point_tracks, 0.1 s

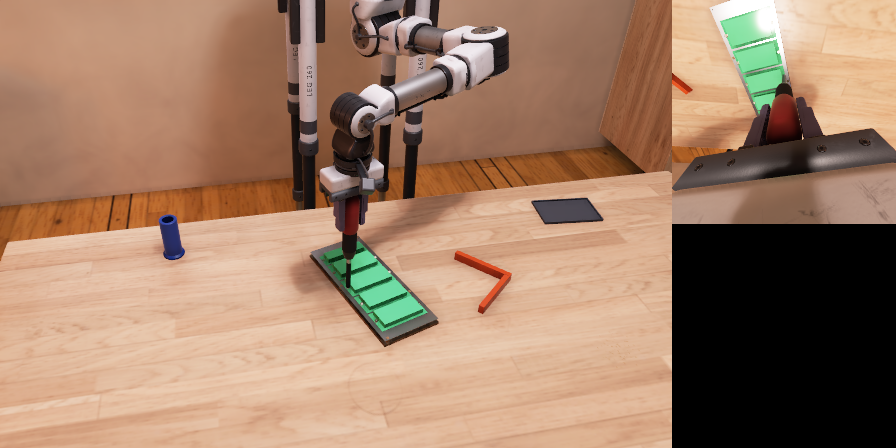R 27 -6 1196, -2 80 60, -87 28 -40, 35. Base. Camera 894, 0 -81 -59
0: (351.2, 166.3, 1.124)
1: (361.4, 215.6, 1.207)
2: (336.9, 223.7, 1.185)
base: (0.000, 0.000, 0.000)

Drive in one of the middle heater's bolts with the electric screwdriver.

0: (351.1, 166.0, 1.125)
1: (353.7, 217.8, 1.201)
2: (344.7, 220.8, 1.193)
